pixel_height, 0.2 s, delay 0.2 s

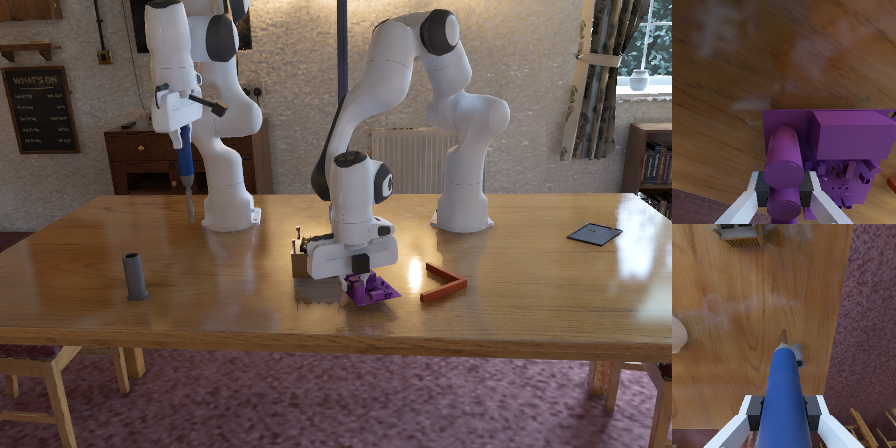R -346 227 1213, 0 100 0, -11 0 -99, 32. L 19 535 1106, 0 100 0, 93 0 35, 21. Camera 585, -1 34 94, 100 4 0

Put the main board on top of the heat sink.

R181139359500500500468 L349259100499531500479
